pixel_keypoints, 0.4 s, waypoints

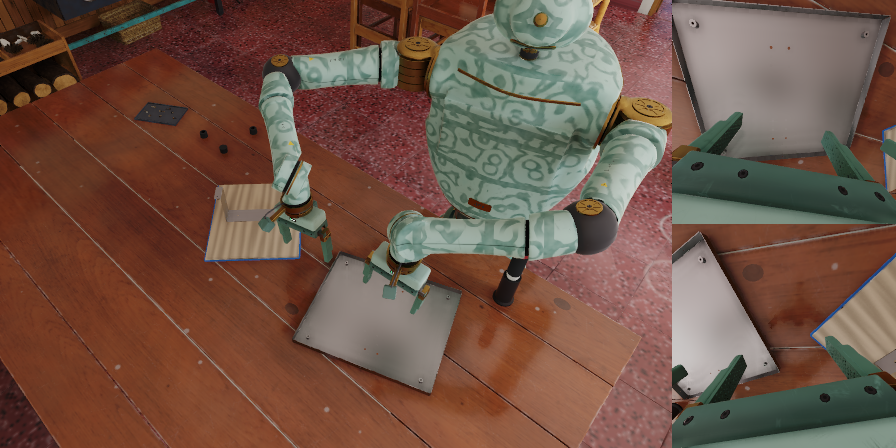R -67 53 1150, 11 72 69, -81 -33 48, 110. L 118 147 1062, -9 61 79, -81 -51 29, 110. Base. Camera 972, -1 -67 -74

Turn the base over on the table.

R456511403496587394445569402 L599596398544617391602670411
